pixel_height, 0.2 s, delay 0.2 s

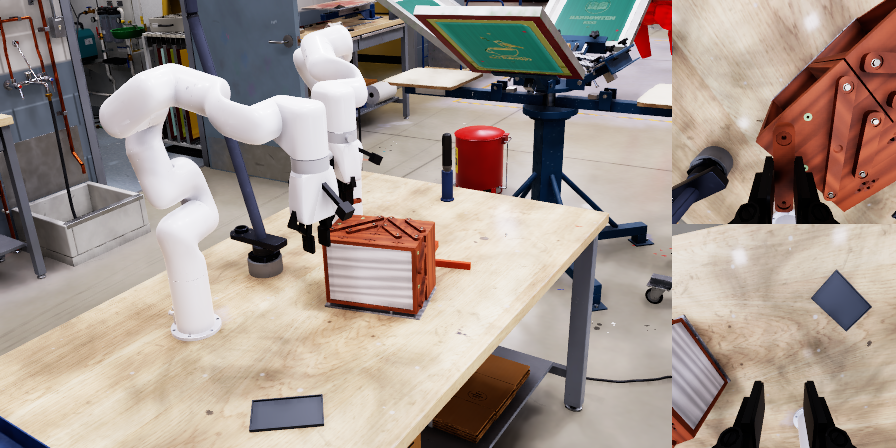R -79 587 1321, 0 100 0, -73 0 -69, 34. L -19 647 1719, -1 100 0, 41 1 -91, 16. Camera 907, -3 39 92, 100 7 0

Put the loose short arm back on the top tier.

L349205237500500499485
